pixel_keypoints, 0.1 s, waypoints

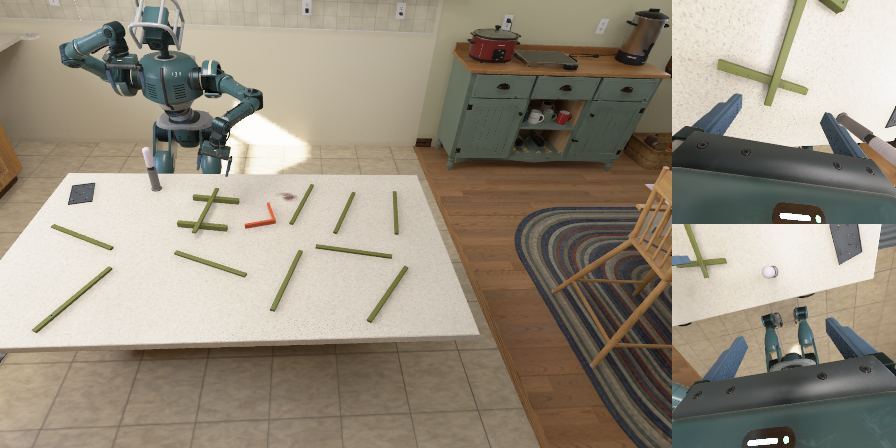R -851 -570 1695, -5 77 64, -100 0 -9, 110. L -533 -233 1786, -31 79 53, -95 -21 -23, 110. Base. Camera 1150, 5 -77 -64

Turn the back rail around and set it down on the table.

R285247501 L371381484357417490387423477
